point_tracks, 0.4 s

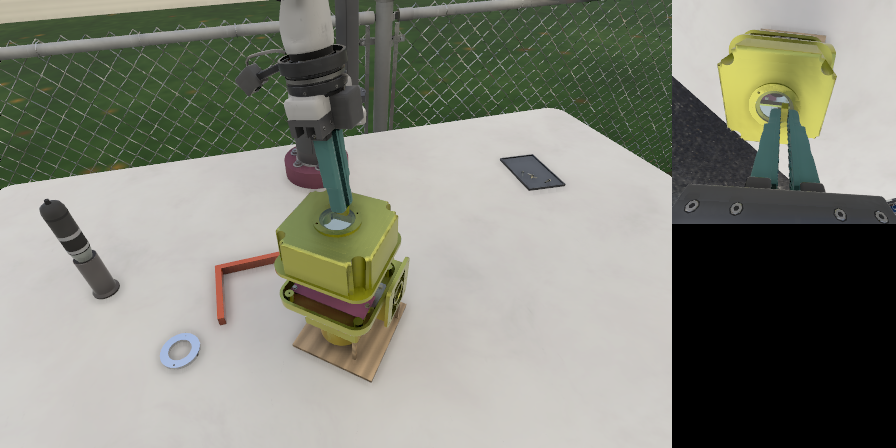R 6 -32 471, 18 81 57, 46 -58 68, 7. Camera 561, -4 -76 -65
0: (320.6, 103.1, 0.403)
1: (334.8, 203.6, 0.462)
2: (344.7, 191.9, 0.480)

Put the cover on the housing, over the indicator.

0: (322.6, 127.4, 0.423)
1: (336.8, 219.3, 0.484)
2: (343.7, 210.8, 0.497)
